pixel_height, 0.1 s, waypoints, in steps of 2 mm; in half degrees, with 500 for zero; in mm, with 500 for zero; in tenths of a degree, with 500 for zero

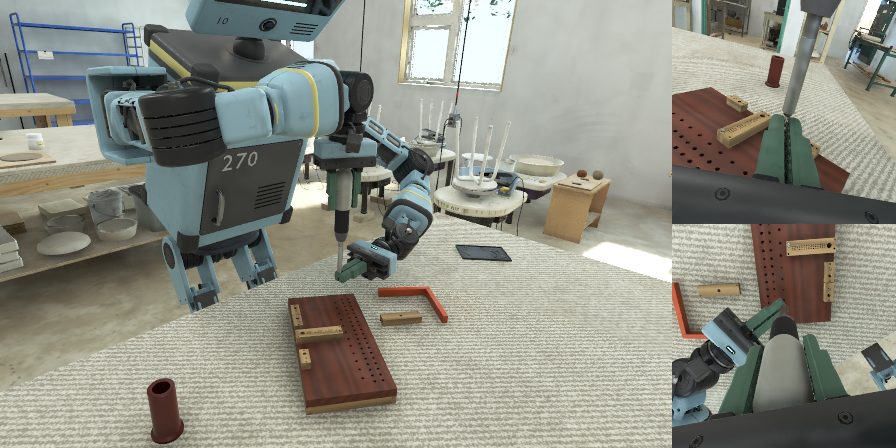R 22 256 768, 0 100 0, -93 0 -36, 35. L 28 425 775, -70 9 -71, -71 0 70, 3. Base. Camera 1303, 1 37 93, 100 -4 0

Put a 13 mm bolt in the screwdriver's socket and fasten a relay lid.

R340201523500500499466 L341274439500500501503 B500500500
